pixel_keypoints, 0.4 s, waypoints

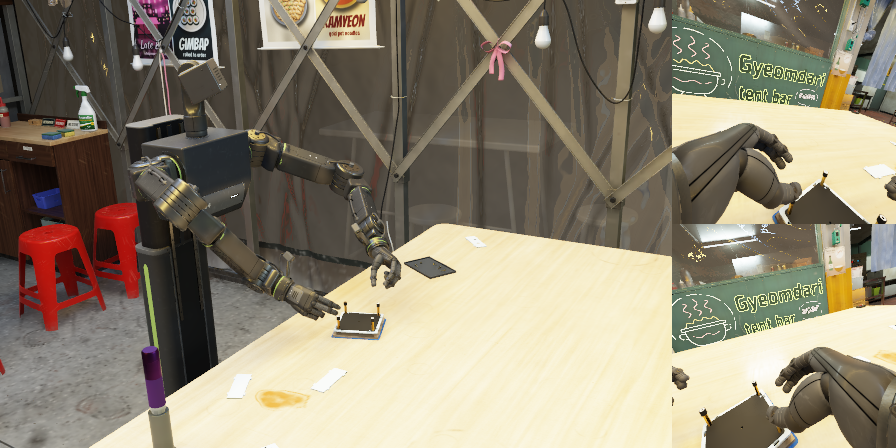R -9 209 1791, 80 42 42, 39 16 -91, 24, tips 12 21 104, 20 58 105, 5 58 105, -8 34 55, -18 33 50. L 117 155 1872, -31 81 -50, -85 0 53, 24, tips 13 -21 104, 20 -58 105, 6 -57 105, -8 -34 55, -18 -33 50. Base. Camera 837, -5 -95 -31

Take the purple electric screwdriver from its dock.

R456595501493619499499625502t500500500i500500500m500500500r500500499l500500500 L556530500535585502552587499t500500501i500500500m500499500r500500500l500500500 B502496500
